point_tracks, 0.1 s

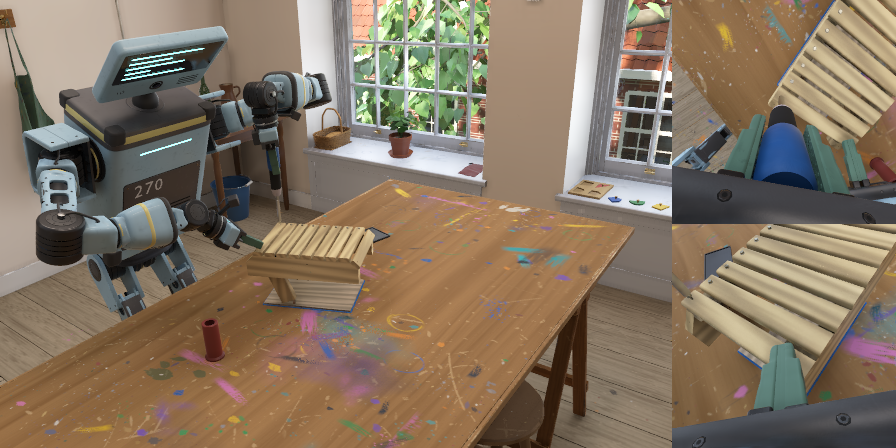R -210 53 1599, 72 35 59, 50 32 -80, 0. L -169 -158 1677, 15 90 41, 12 40 -91, 36. Base. Camera 868, -6 -91 -40
0: (219.1, 227.2, 1.528)
1: (255.2, 241.5, 1.608)
2: (258.1, 244.1, 1.591)
10: (266.1, 125.4, 1.627)
11: (275.0, 169.7, 1.652)
12: (274.5, 163.5, 1.702)
base: (0.000, 0.000, 0.000)

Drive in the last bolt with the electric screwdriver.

0: (219.2, 227.5, 1.529)
1: (255.3, 241.8, 1.608)
2: (258.2, 244.4, 1.592)
10: (266.0, 125.8, 1.628)
11: (274.8, 169.6, 1.656)
12: (274.4, 164.4, 1.698)
